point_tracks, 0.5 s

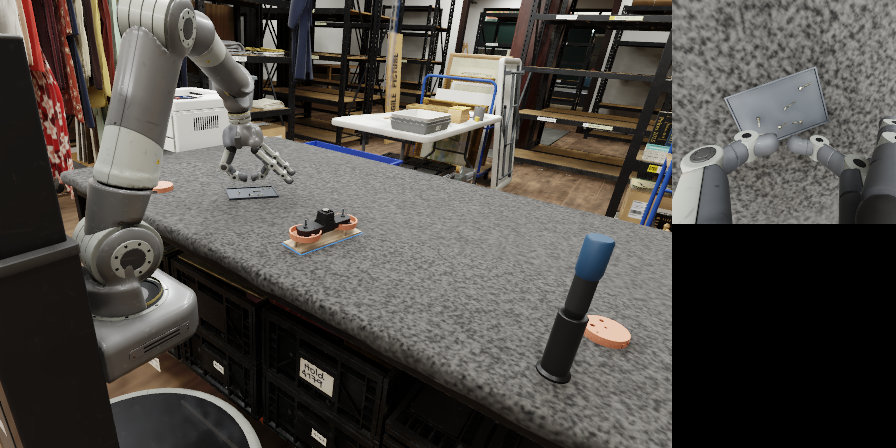R -255 -130 1205, 5 86 50, 100 -4 -3, 9, tips 0 -19 157, 30 121 160, 0 14 158, -30 121 160. Base. Camera 427, 7 -92 -40
0: (242.6, 140.3, 1.144)
1: (244.1, 179.5, 1.205)
2: (254.0, 179.1, 1.204)
3: (0.000, -0.019, 0.157)
4: (0.030, 0.121, 0.160)
5: (0.000, 0.014, 0.158)
6: (-0.030, 0.121, 0.160)
base: (0.000, 0.000, 0.000)

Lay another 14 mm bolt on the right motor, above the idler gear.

0: (234.1, 142.4, 1.137)
1: (243.0, 179.4, 1.210)
2: (249.3, 180.7, 1.195)
3: (0.000, -0.017, 0.158)
4: (0.030, 0.125, 0.157)
5: (0.000, 0.014, 0.160)
6: (-0.030, 0.125, 0.157)
